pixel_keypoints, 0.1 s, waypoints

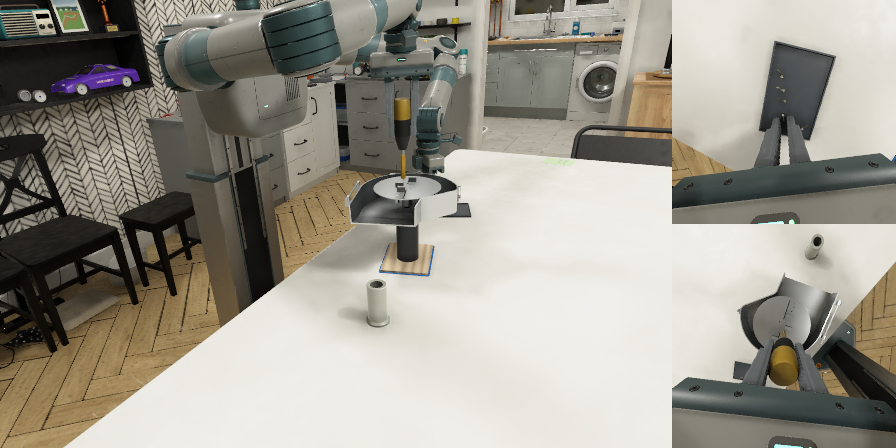R 148 -208 1008, 8 90 42, -99 3 12, 36. L 281 -59 1383, 8 91 42, 19 40 -90, 12. Base. Camera 563, -8 -91 -42

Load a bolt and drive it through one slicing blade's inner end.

R564278502576360503554361501 L591416501591473504589469498 B500500500
